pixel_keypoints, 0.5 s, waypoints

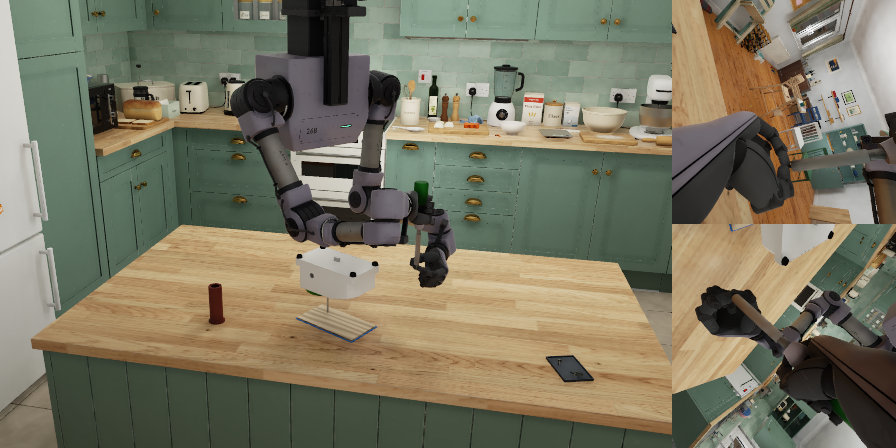R 270 -21 1617, 95 5 31, -31 0 95, 0, tips 33 78 94, 26 110 122, 5 36 69, -10 31 66, -25 27 67. L 204 118 1647, -81 7 -59, -50 -61 61, 0, tips 16 -39 108, 21 -51 109, 5 -44 67, -12 -42 59, -28 -39 54. Base. Camera 901, 1 -94 -33

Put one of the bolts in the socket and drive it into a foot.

R561482500606486500603487500t500500499i501501499m500507490r499509483l498511478 L611558498575562500580569500t501498499i500504498m500500500r500500500l500500500 B500500500
